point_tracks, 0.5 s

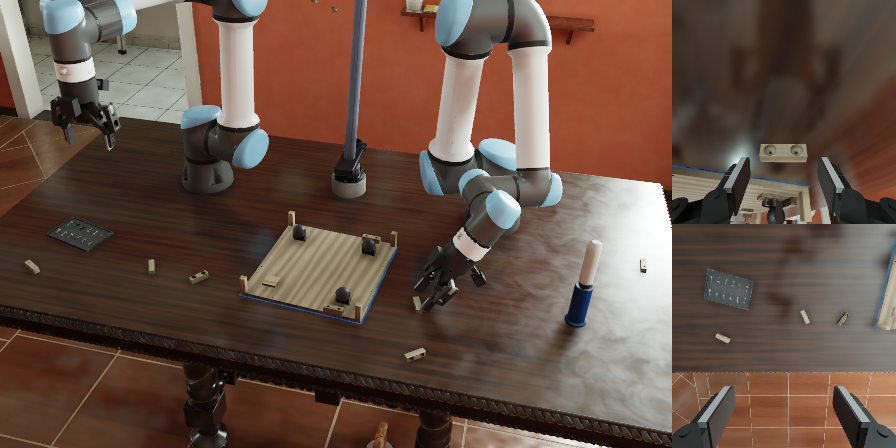R -535 -180 1523, -1 83 56, 97 15 -20, 85. L 205 163 1611, -54 72 44, 9 57 -82, 62. Camera 1075, 1 -83 -56
0: (78.1, 88.4, 1.456)
1: (67.4, 137.2, 1.534)
2: (110.8, 143.1, 1.512)
10: (456.6, 257.5, 1.558)
11: (427.7, 305.6, 1.577)
12: (420.9, 282.3, 1.645)

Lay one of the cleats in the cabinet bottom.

0: (77.9, 88.4, 1.456)
1: (67.4, 137.2, 1.534)
2: (110.8, 143.0, 1.512)
10: (456.2, 261.6, 1.564)
11: (427.4, 309.4, 1.583)
12: (420.7, 286.0, 1.651)
